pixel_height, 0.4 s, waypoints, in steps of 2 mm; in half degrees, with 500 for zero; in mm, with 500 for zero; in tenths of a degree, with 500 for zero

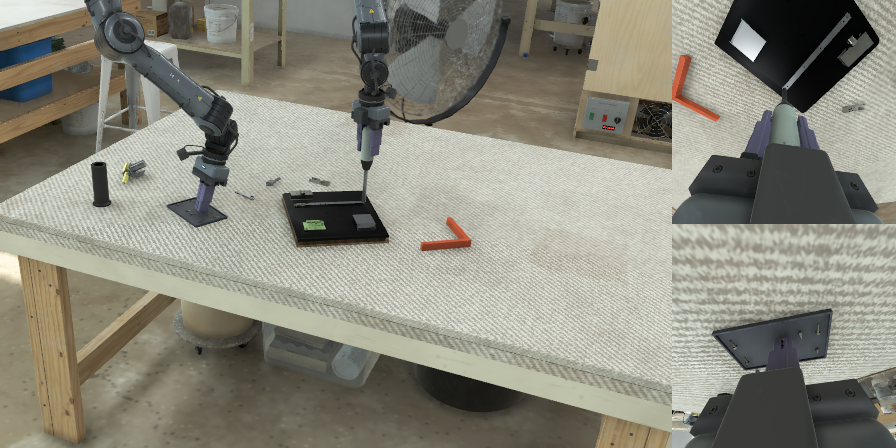R -302 882 1814, -23 96 -18, 64 0 -77, 2. L 125 719 1874, 1 100 0, -66 0 75, 35. Base. Camera 1663, 3 45 89, 100 -6 0

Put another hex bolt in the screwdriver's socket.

R202196406503504491498 L367149470500500500466
